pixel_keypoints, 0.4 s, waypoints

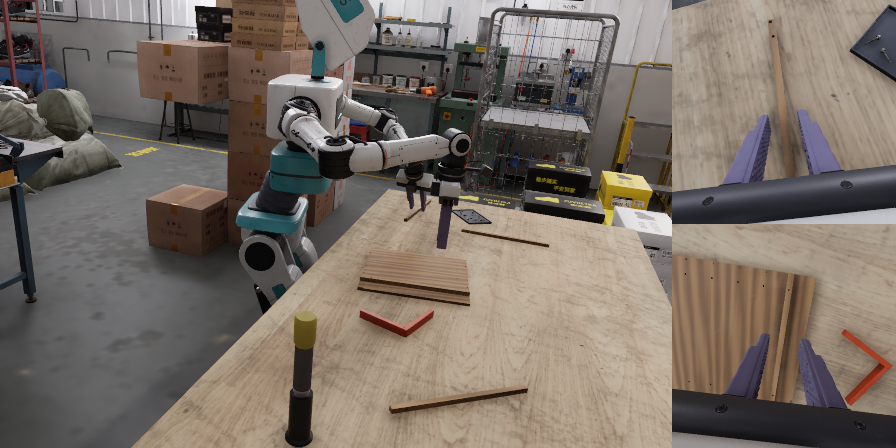R 276 43 1450, -7 94 35, -18 33 -93, 38. L 313 -68 2136, 18 65 74, 89 21 -40, 36. Base. Camera 678, 7 -94 -35

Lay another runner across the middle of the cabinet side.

R611458499604517500604529500 L578442501587476501573472501 B501500500
